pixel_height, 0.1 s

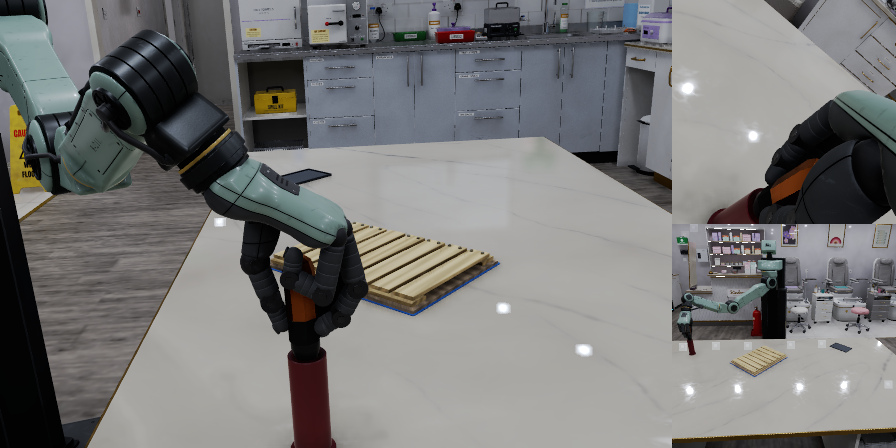R -46 290 592, -1 100 -1, 100 1 2, 19, tips 20 35 148, 31 71 149, 9 75 149, -14 52 68. Base. Camera 445, -2 32 95, 100 5 0

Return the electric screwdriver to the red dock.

R302314156500500500487t500499500i500501500m501500500r500500500 B500500500
